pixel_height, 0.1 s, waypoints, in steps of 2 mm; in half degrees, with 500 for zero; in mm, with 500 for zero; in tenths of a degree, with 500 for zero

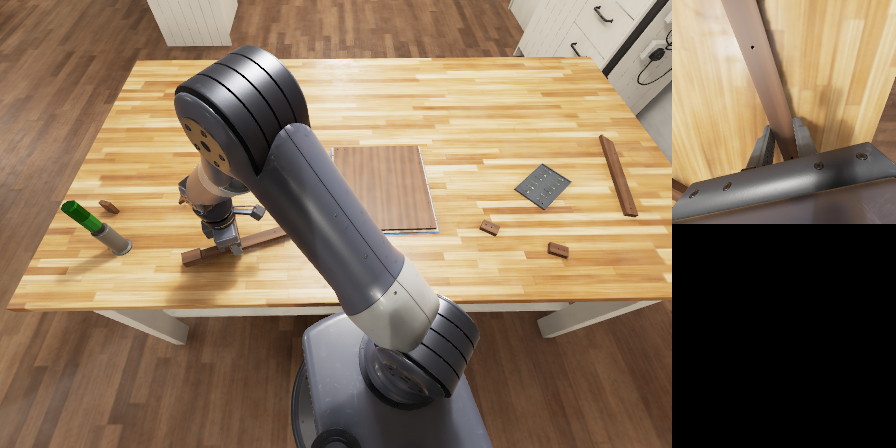R -249 693 357, 0 100 -1, 34 -1 -94, 28. Base. Camera 1480, 0 86 51, 100 0 0

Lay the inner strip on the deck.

R247234407500488500490
